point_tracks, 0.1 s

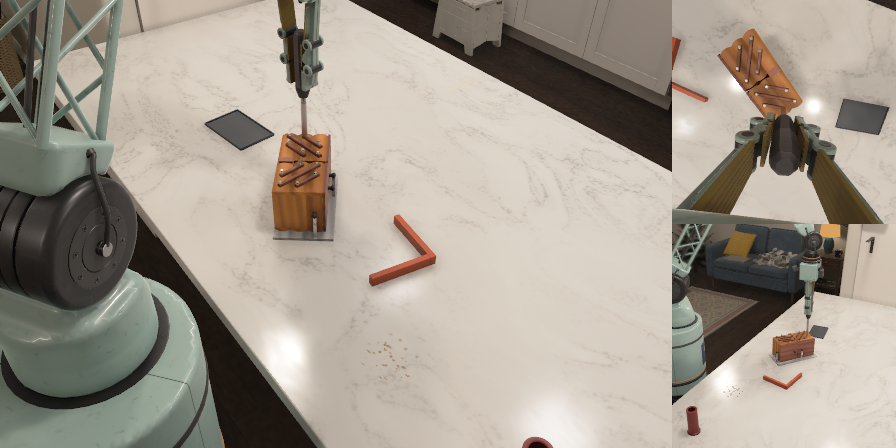R -64 -283 1209, 1 74 68, -70 -48 53, 29. Base. Camera 822, 0 -76 -65
0: (297.9, 9.8, 1.128)
1: (309.8, 76.1, 1.196)
2: (292.2, 66.9, 1.222)
base: (0.000, 0.000, 0.000)

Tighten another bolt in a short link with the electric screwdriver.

0: (298.1, 8.0, 1.126)
1: (304.7, 71.9, 1.201)
2: (297.3, 68.1, 1.212)
